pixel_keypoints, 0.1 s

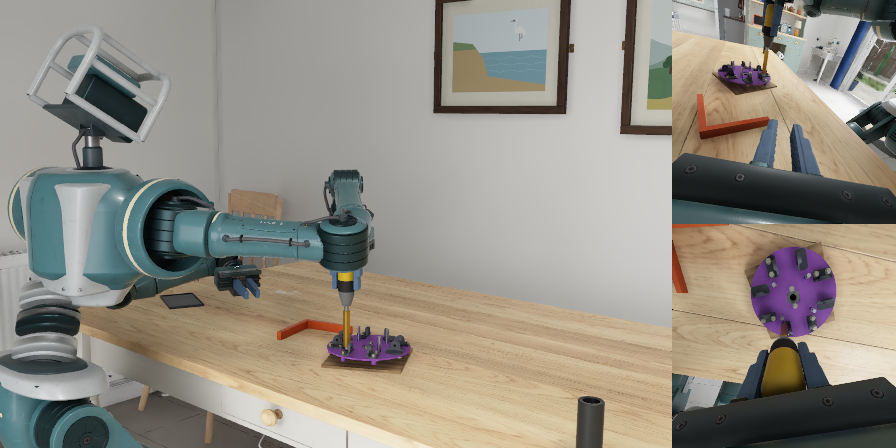R 22 125 1677, 1 99 16, 95 4 -32, 36. L -209 169 1959, 44 34 -83, -89 6 -45, 18. Base. Camera 543, 0 -99 -14

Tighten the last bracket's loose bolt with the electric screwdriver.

R509507501505590497514591504 L398572500407602500422600500 B500500500
